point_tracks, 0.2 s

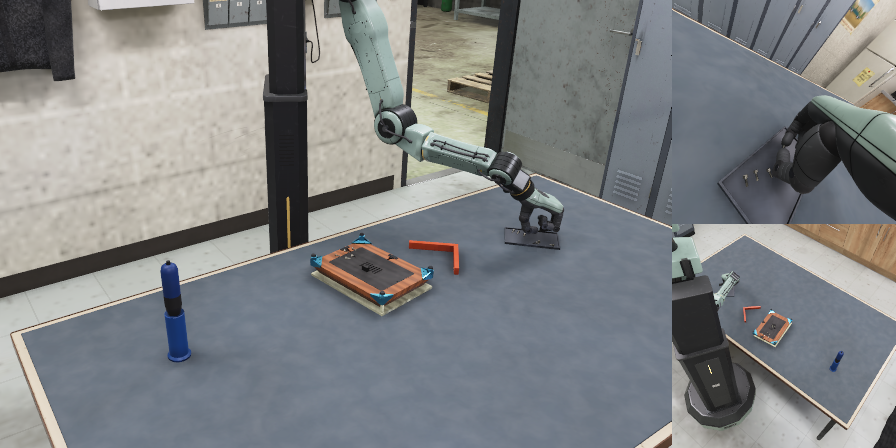R 576 27 1818, 7 86 50, 99 -13 9, 0, tips 23 42 129, 24 68 130, 8 52 83, -14 50 74. Base. Camera 836, 1 -90 -44
0: (542.3, 195.1, 1.758)
1: (535.0, 233.0, 1.817)
2: (541.8, 232.1, 1.819)
3: (0.023, 0.042, 0.129)
4: (0.024, 0.068, 0.130)
5: (0.008, 0.052, 0.083)
6: (-0.014, 0.050, 0.074)
base: (0.000, 0.000, 0.000)

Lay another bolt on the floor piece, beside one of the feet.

0: (541.4, 195.1, 1.759)
1: (534.4, 233.1, 1.818)
2: (541.4, 232.4, 1.818)
3: (0.023, 0.044, 0.128)
4: (0.024, 0.066, 0.130)
